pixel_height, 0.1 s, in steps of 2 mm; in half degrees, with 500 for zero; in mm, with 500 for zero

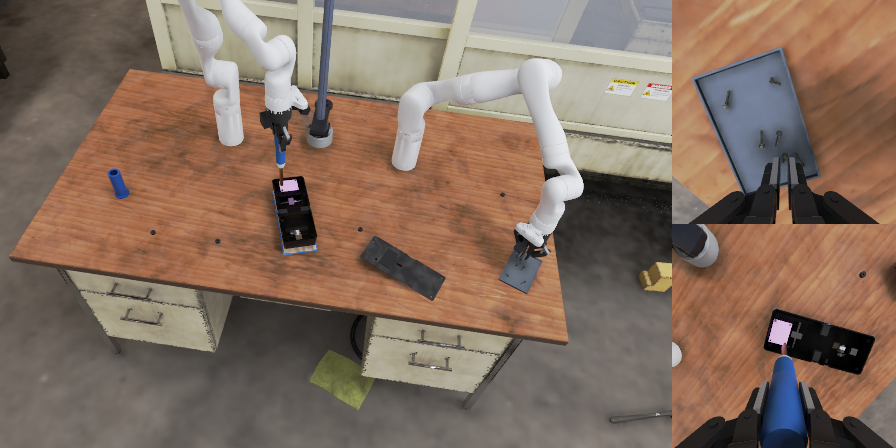R -109 1108 1178, 0 100 0, 46 0 -89, 30. L 681 1345 962, 0 100 0, -64 0 77, 7. Camera 2151, 4 79 62, 100 -5 0

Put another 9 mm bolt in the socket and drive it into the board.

R279140522500500500490 L526252401500515500501
